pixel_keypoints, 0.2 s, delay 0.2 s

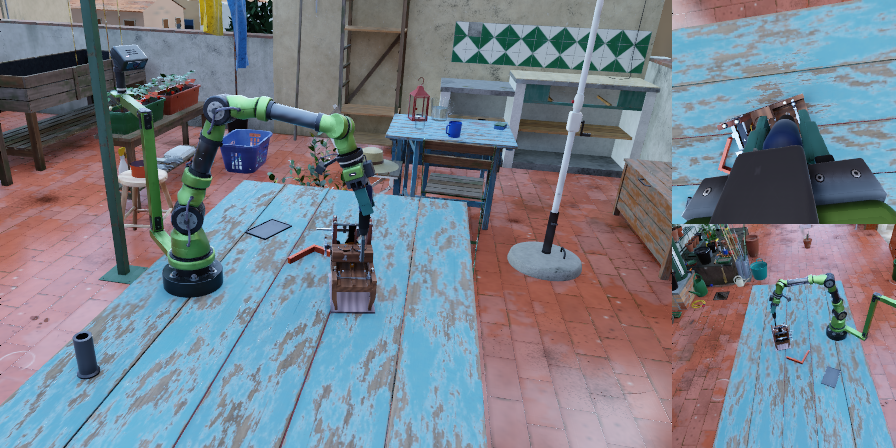R 83 -46 1411, 34 88 33, -12 39 -91, 39. Camera 811, 4 -92 -40

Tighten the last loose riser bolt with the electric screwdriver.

R490408492505468485506473510
